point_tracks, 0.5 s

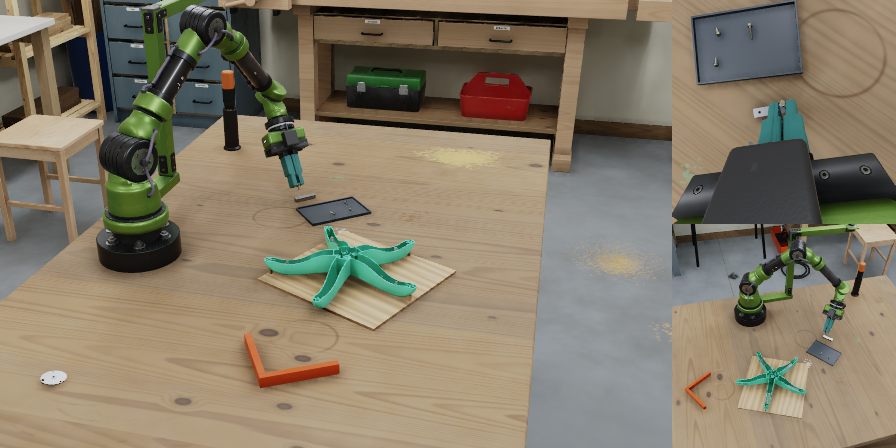R -94 -100 1958, 28 96 -7, -87 22 -44, 6. Camera 809, -1 -90 -44
0: (281.1, 132.0, 1.966)
1: (299.9, 179.3, 1.963)
2: (290.0, 181.5, 1.952)

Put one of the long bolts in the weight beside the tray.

0: (279.1, 132.7, 1.975)
1: (298.0, 179.2, 1.964)
2: (290.5, 180.8, 1.955)
